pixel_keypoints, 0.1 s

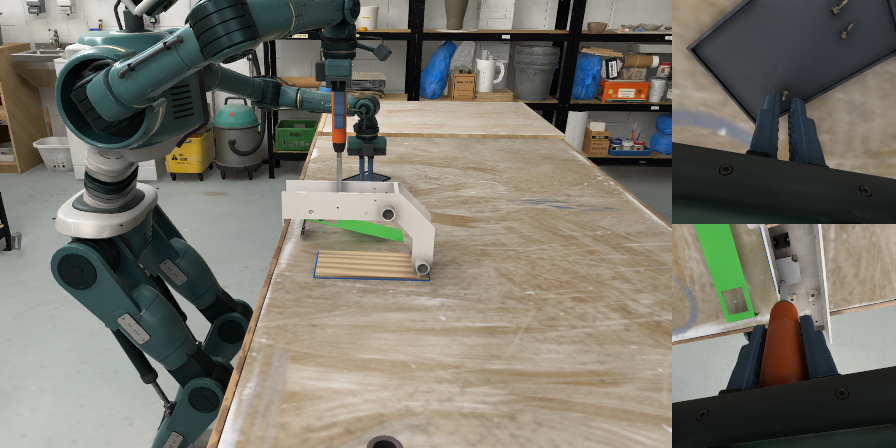R 7 -206 1127, 0 91 41, -4 41 -91, 29. L 89 -138 1692, 0 92 39, 100 -1 4, 10. Base. Camera 560, 0 -92 -39

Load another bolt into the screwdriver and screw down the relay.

R502255503503345491502349514 L530370505534429505524429505 B500500500
